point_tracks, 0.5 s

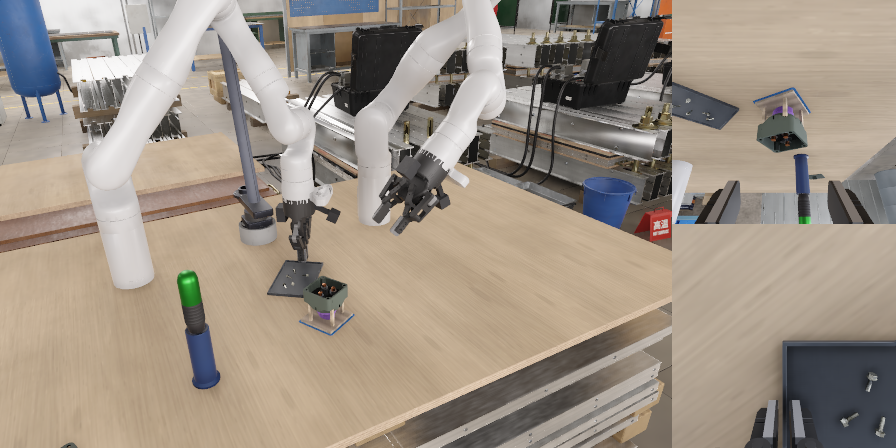R -81 66 1200, 4 91 42, -19 42 -89, 8. L 108 -9 985, -60 80 2, 45 37 -81, 60. Camera 605, -3 -90 -43
0: (298.2, 204.5, 1.149)
1: (302.9, 247.4, 1.212)
2: (300.1, 252.8, 1.187)
10: (425.6, 170.3, 0.983)
11: (400.3, 226.0, 0.953)
12: (378.5, 211.5, 1.018)

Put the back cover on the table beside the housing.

0: (290.7, 170.7, 1.094)
1: (296.5, 215.4, 1.168)
2: (292.7, 224.5, 1.123)
